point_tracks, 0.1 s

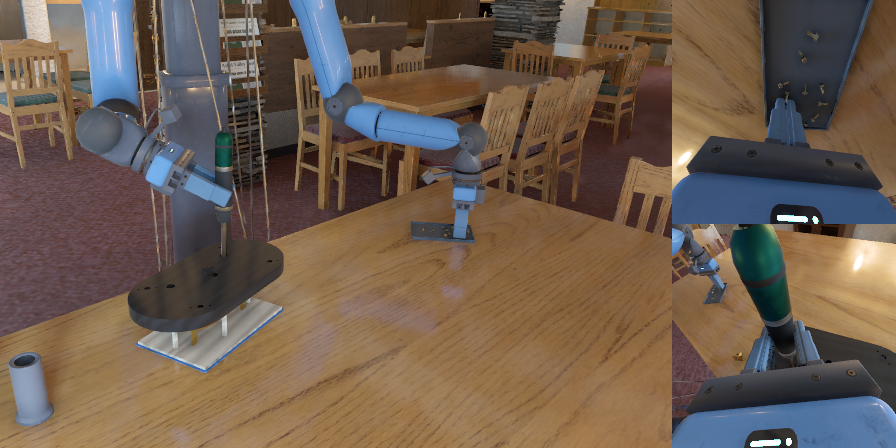R -191 -53 1039, 87 45 20, 1 38 -92, 30. L 293 18 1441, -3 93 37, 22 -35 91, 2. Base. Camera 573, 3 -92 -38
0: (157.7, 158.9, 1.015)
1: (225.3, 187.0, 1.062)
2: (220.7, 196.7, 1.015)
10: (464.5, 182.5, 1.396)
11: (458.9, 229.1, 1.450)
12: (458.6, 232.5, 1.431)
base: (0.000, 0.000, 0.000)

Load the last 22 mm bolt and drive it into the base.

0: (158.9, 162.9, 1.017)
1: (224.8, 194.0, 1.051)
2: (223.0, 198.1, 1.032)
10: (464.7, 182.9, 1.395)
11: (459.1, 229.7, 1.449)
12: (458.8, 232.8, 1.430)
